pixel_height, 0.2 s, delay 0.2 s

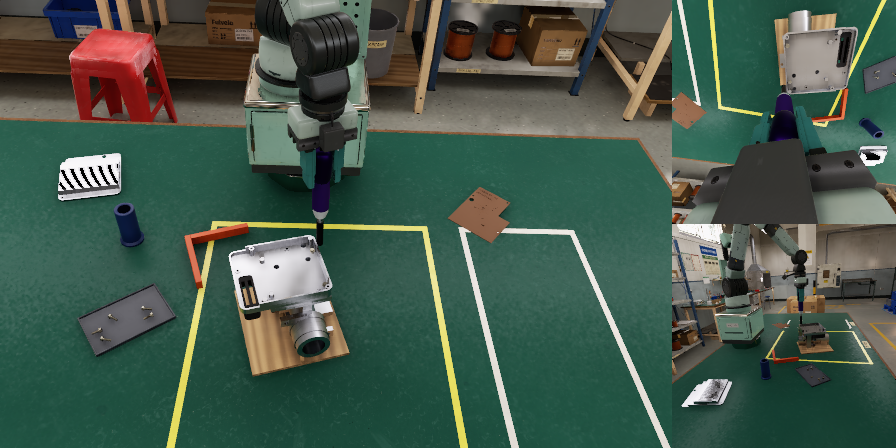R 5 581 710, 2 100 -2, -92 1 -39, 34. Camera 869, 3 70 72, 100 -5 0

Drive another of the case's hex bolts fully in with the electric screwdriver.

R321173289500500500492
